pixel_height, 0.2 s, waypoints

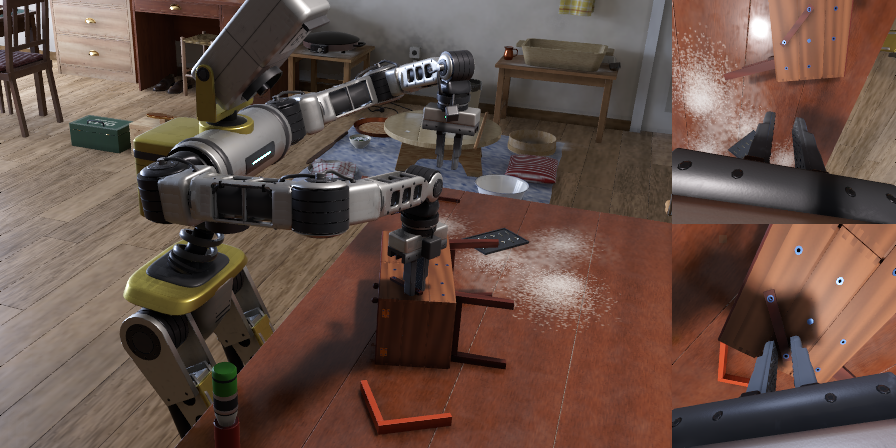R 166 724 1316, 0 100 0, 76 0 64, 17. L 252 573 1595, -1 100 0, -93 -1 38, 22. Base. Camera 885, 1 41 91, 100 -2 0

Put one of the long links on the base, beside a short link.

R414281170500501500500 B500500500
